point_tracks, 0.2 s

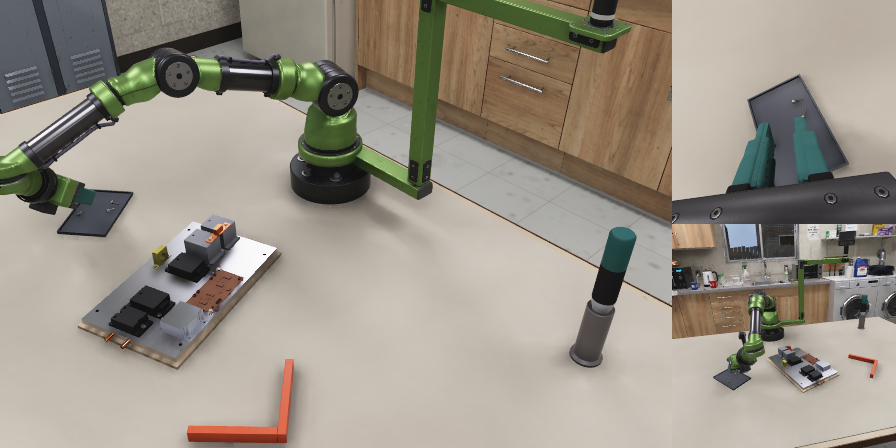R -481 -56 1245, 17 9 98, 93 31 -19, 23. Camera 757, 0 -81 -59
0: (41.4, 183.7, 1.127)
1: (69.9, 190.0, 1.249)
2: (89.6, 196.9, 1.241)

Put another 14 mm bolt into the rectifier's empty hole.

0: (42.5, 193.4, 1.139)
1: (65.9, 192.5, 1.261)
2: (85.6, 197.3, 1.257)
